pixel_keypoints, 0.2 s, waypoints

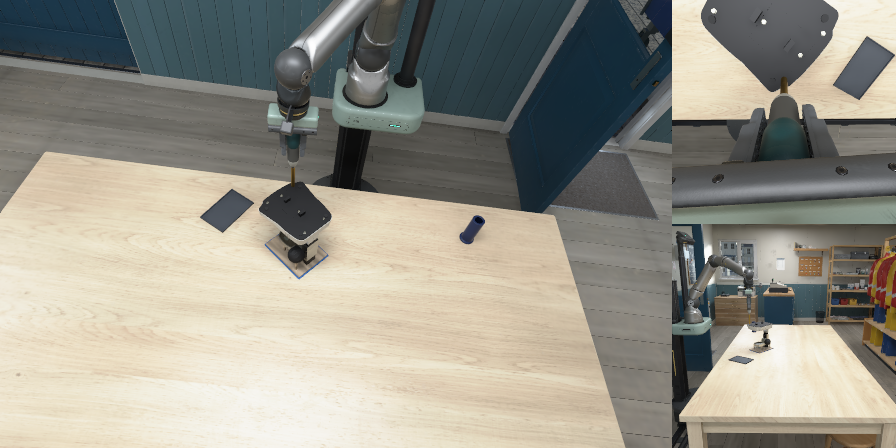R -106 -184 949, -10 57 82, -100 -6 -8, 34. Base. Camera 1788, 9 -57 -82

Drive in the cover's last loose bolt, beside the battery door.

R457333506465392505448390506 B500500500
